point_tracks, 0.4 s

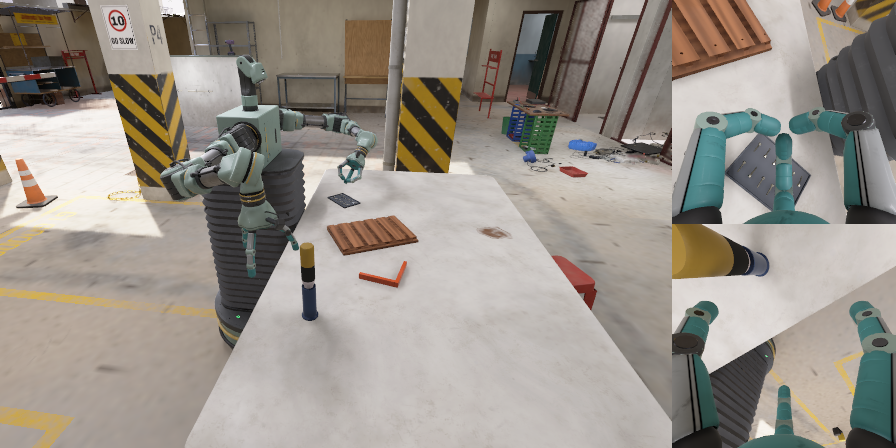R -187 77 918, 8 87 48, -95 21 -24, 142, tips 0 -82 146, 71 41 147, -70 41 146. L 40 -190 1586, -46 86 -23, -74 -51 -43, 11, tips 0 15 130, 11 -6 128, -11 -7 128. Base. Camera 702, 0 -88 -47
0: (255.3, 211.6, 0.860)
1: (293.9, 245.3, 0.937)
2: (232.3, 259.5, 0.899)
3: (0.000, -0.082, 0.146)
4: (0.071, 0.041, 0.147)
5: (-0.070, 0.041, 0.146)
10: (355.6, 159.6, 1.614)
11: (341.3, 179.3, 1.579)
12: (346.3, 183.1, 1.592)
13: (0.000, 0.015, 0.130)
14: (0.011, -0.006, 0.128)
15: (-0.011, -0.007, 0.128)
base: (0.000, 0.000, 0.000)

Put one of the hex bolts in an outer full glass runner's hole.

0: (255.2, 211.5, 0.860)
1: (293.8, 245.2, 0.937)
2: (232.2, 259.5, 0.899)
3: (0.000, -0.083, 0.147)
4: (0.071, 0.041, 0.146)
5: (-0.071, 0.041, 0.146)
10: (350.7, 149.9, 1.602)
11: (343.2, 174.7, 1.644)
12: (347.3, 175.7, 1.641)
13: (0.000, 0.010, 0.129)
14: (0.006, -0.003, 0.127)
15: (-0.006, -0.003, 0.128)
